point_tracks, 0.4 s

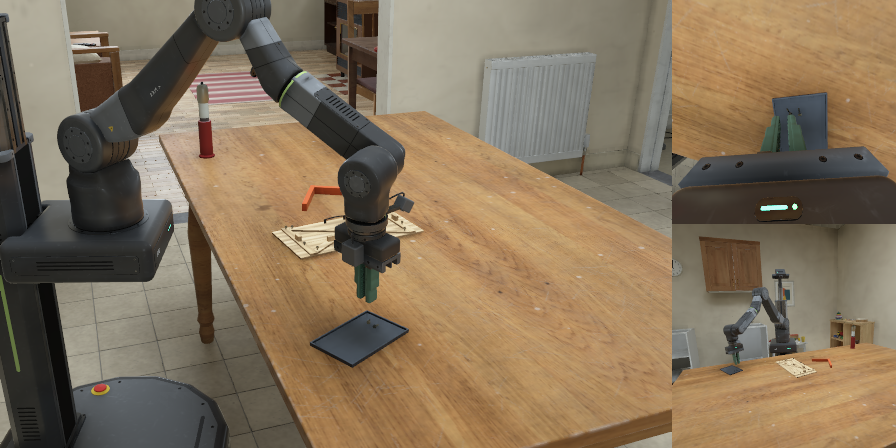R 53 119 1249, 2 88 48, 71 32 -63, 10. Base. Camera 1420, 0 -92 -39
0: (365.8, 231.3, 1.192)
1: (359.4, 288.2, 1.258)
2: (372.2, 294.9, 1.239)
base: (0.000, 0.000, 0.000)

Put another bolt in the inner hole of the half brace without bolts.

0: (372.9, 245.0, 1.186)
1: (364.4, 306.3, 1.240)
2: (379.7, 310.9, 1.225)
